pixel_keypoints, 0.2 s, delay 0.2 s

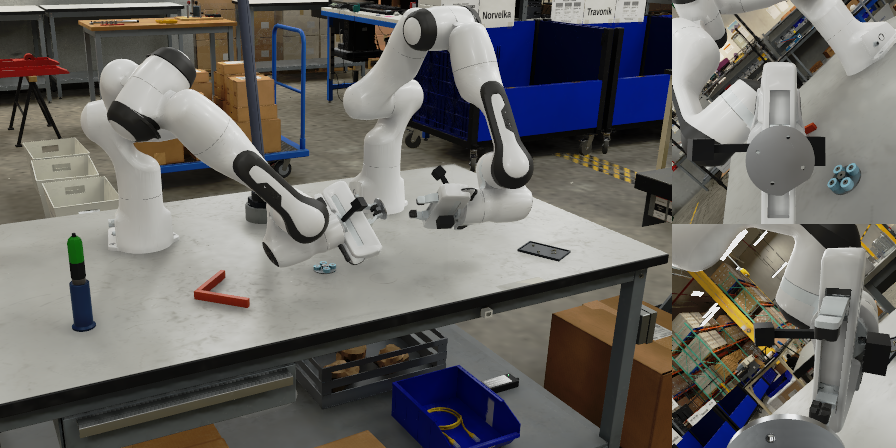R 94 -31 1867, 87 -36 34, 46 84 -29, 7. L 201 -41 1891, -99 3 -16, -14 38 91, 68. Camera 749, 1 -94 -34

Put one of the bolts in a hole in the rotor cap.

R484496493527482499529492499 L652456501606479494608474522
